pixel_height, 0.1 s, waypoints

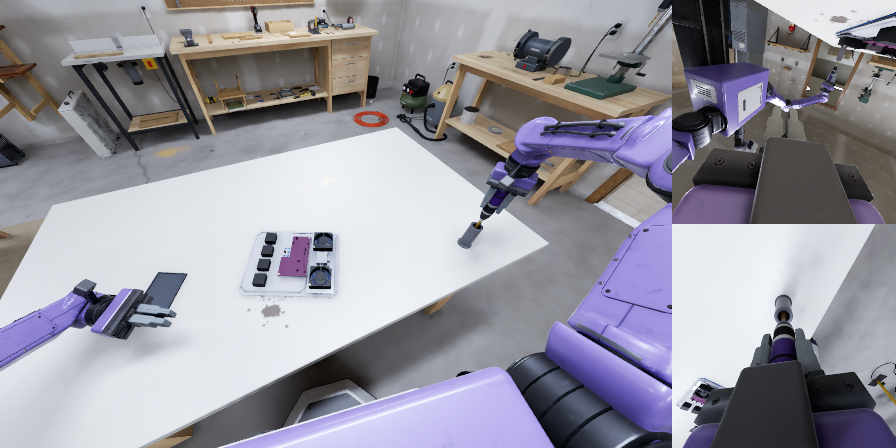R 464 467 479, 0 100 -1, 81 0 -59, 32. L -378 510 168, 99 0 -11, 11 0 99, 9. Base. Camera 659, 0 75 66, 100 0 0

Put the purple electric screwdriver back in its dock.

R484213154501498500468 L164317149500500501501 B500500499
